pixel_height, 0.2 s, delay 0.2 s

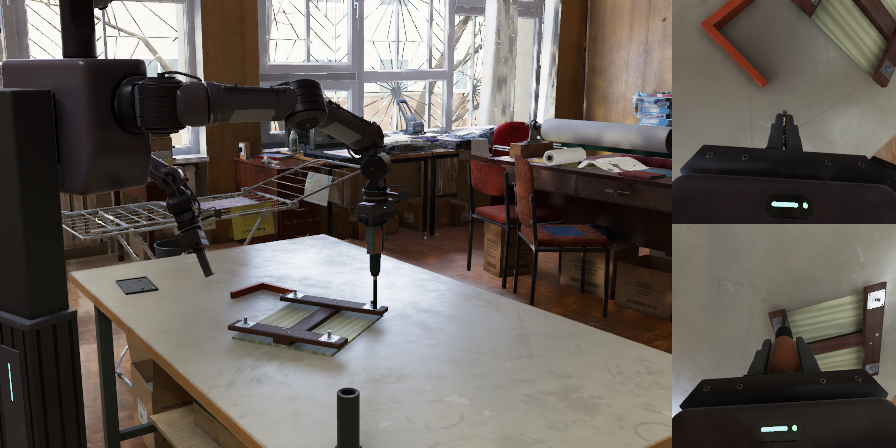R 99 456 1826, 0 100 0, -58 0 -81, 34. L -361 567 1998, 37 89 -25, 0 -27 -96, 2. Base. Camera 651, 0 21 98, 100 0 0

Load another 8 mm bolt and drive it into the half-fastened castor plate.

R375249190500500499467 L220270095522559476499 B500500500
